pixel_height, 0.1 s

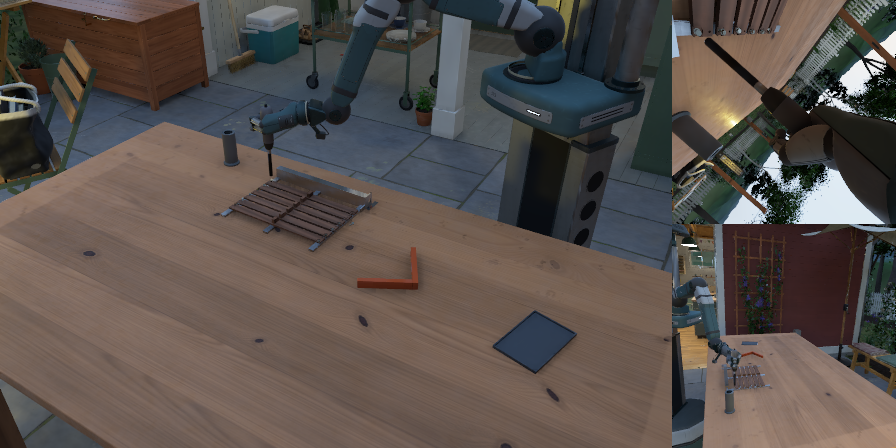R -234 696 1564, -75 8 65, -65 9 -76, 0, tips 35 64 103, 20 37 68, 5 36 69. Base. Camera 880, -1 55 83, 100 1 0

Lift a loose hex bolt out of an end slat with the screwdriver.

R251117184500500500500t500502499i500508490m500508488 B500500500
